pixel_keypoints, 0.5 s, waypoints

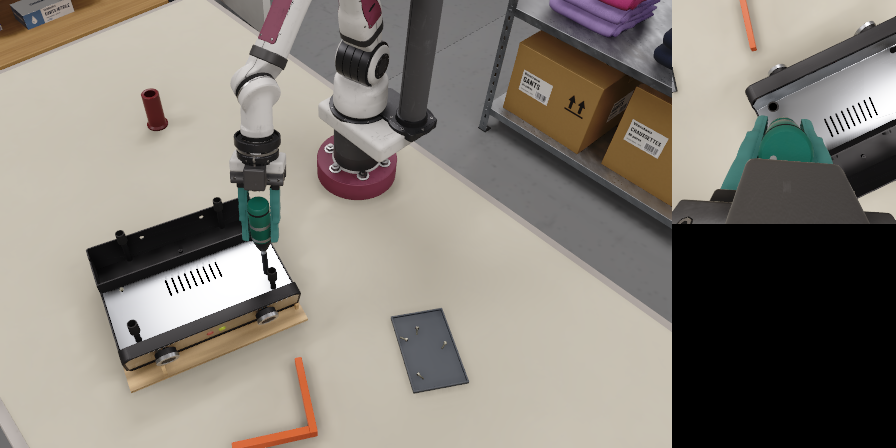R -122 15 1028, -3 86 51, -100 -6 4, 35. Camera 970, 1 -65 -76

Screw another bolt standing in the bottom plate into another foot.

R411414497431509503420514496
